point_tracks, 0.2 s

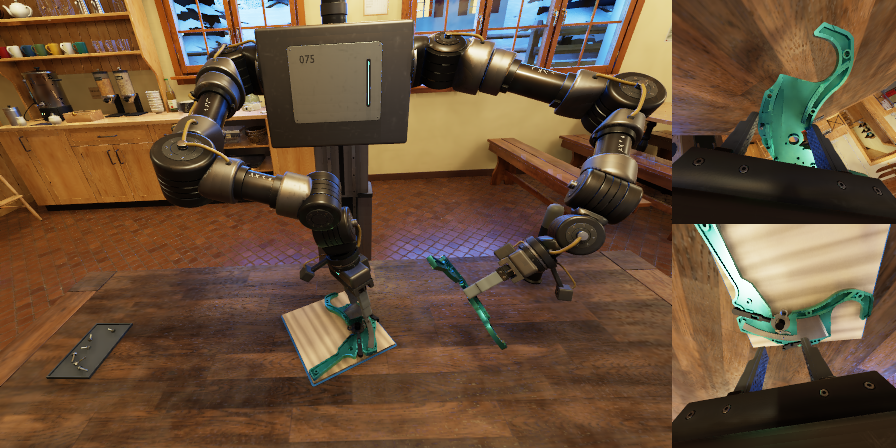R 54 183 683, 28 85 45, -47 -29 83, 46. L 288 139 629, -73 58 36, -50 -10 -86, 68. Base. Camera 572, -5 -87 -49
0: (344.7, 261.6, 0.629)
1: (366.9, 311.0, 0.655)
2: (351.2, 296.2, 0.711)
10: (527.5, 258.5, 0.586)
11: (469.9, 291.1, 0.591)
12: (474.5, 287.5, 0.666)
base: (0.000, 0.000, 0.000)

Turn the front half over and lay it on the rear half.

0: (315.8, 261.3, 0.632)
1: (353.5, 305.7, 0.643)
2: (339.5, 291.3, 0.713)
10: (502.4, 258.4, 0.594)
11: (445.0, 286.3, 0.595)
12: (446.7, 282.0, 0.667)
